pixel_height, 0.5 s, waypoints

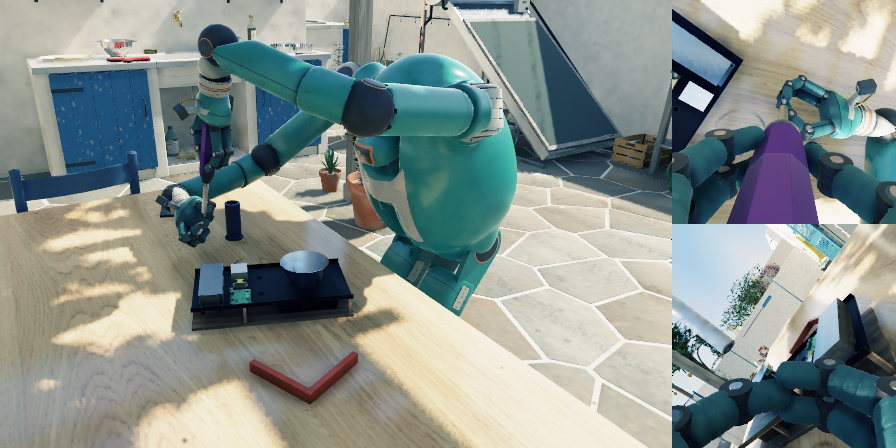R -284 482 1086, 51 -2 -86, -52 79 -33, 0, tips 0 -5 129, 12 4 130, -12 4 130. L -256 313 1055, -20 96 20, -67 -28 69, 22, tips 0 19 145, 12 -21 146, -12 -20 146. Base. Camera 590, 1 39 92, 100 -1 0

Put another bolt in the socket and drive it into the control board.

R204228108501500501500t500501499i500498499m500499500 L207160272504482496485t500485494i500513496m500510496 B500500500
